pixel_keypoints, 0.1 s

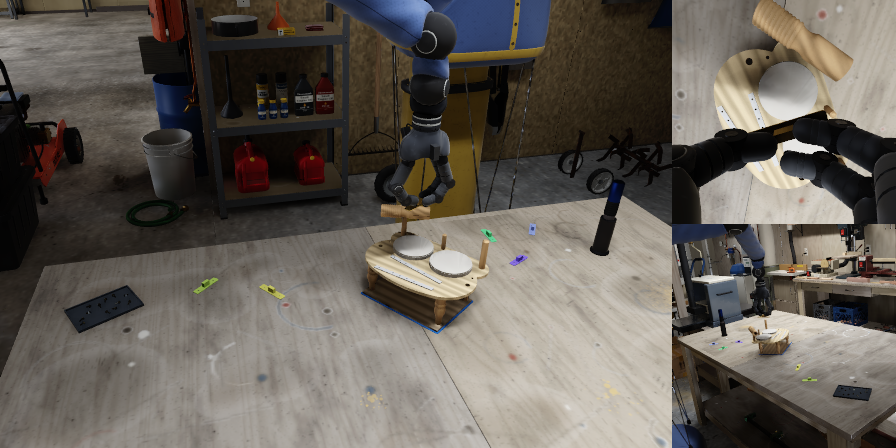R 188 -47 1221, 0 87 50, 93 -19 32, 7, tips 0 -17 159, 15 16 160, -15 8 159. Base. Camera 793, 0 -87 -50

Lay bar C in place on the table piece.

R570408489563484490571482489t500503499i500496498m500500500 B500500500
